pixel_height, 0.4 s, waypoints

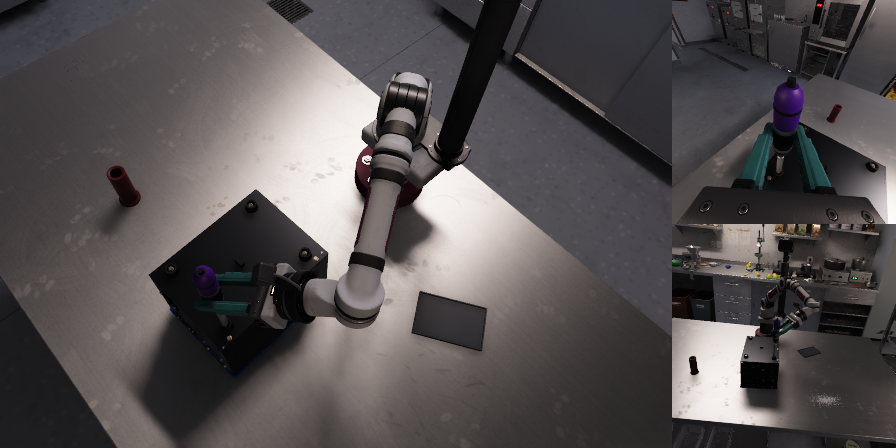R -156 741 289, -86 46 21, 23 0 97, 30. Camera 1078, 4 88 48, 100 -4 0

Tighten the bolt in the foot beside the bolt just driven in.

R208293338500500500470
